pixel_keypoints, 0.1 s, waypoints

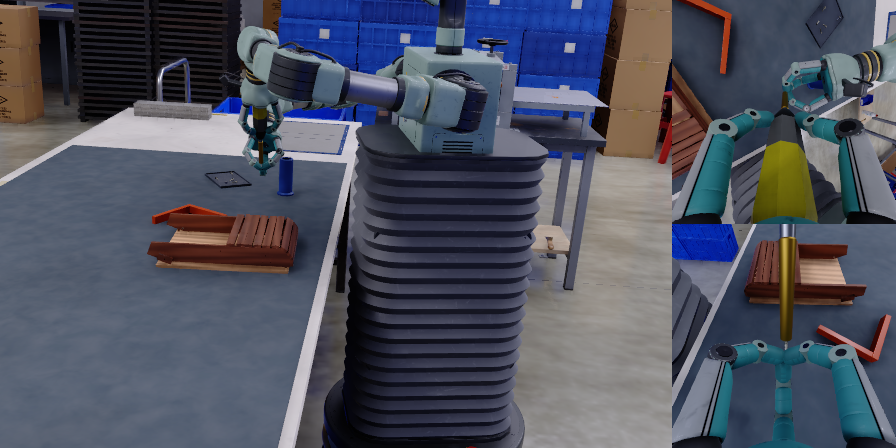R -193 -140 2004, -2 81 -59, -89 25 38, 0, tips 0 -8 132, 6 4 132, -7 3 131. L -187 -240 1893, -5 67 74, -18 -74 65, 27, tips 0 22 145, 19 -10 146, -19 -10 146. Base. Camera 652, 5 -94 -33

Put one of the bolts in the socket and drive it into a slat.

R429368500429417500422420500t500504498i496497497m504499497 L423289495424342493425355498t501471482i470521478m528523477 B500500501
